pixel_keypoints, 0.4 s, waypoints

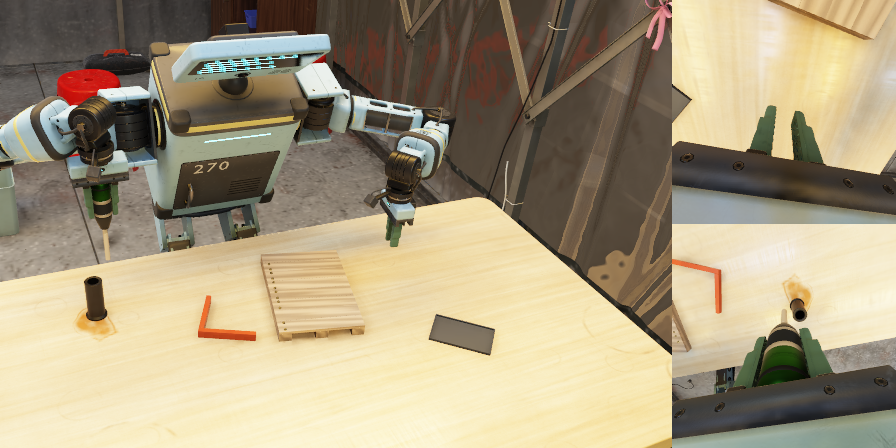R -486 -30 1533, -8 84 54, -90 17 -39, 37. L 143 38 1877, -9 84 53, -30 -53 79, 20. Base. Camera 1150, 9 -84 -54

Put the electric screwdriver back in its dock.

R259400497270476492260478501 L561461500 B500500500
